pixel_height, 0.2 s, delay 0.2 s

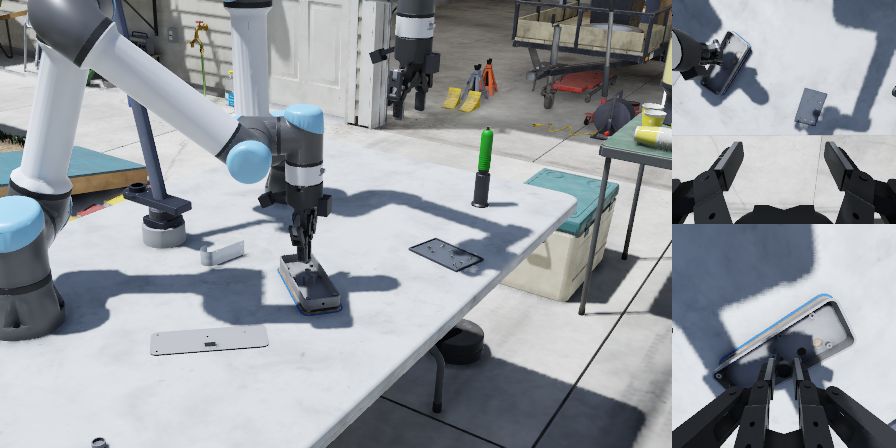R -50 671 1421, 0 100 -1, 27 1 96, 19. L 161 398 1528, 0 100 0, 56 0 83, 85. Camera 758, 1 40 92, 100 -2 0

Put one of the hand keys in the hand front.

R309248075500476500481 L408108360500500500500
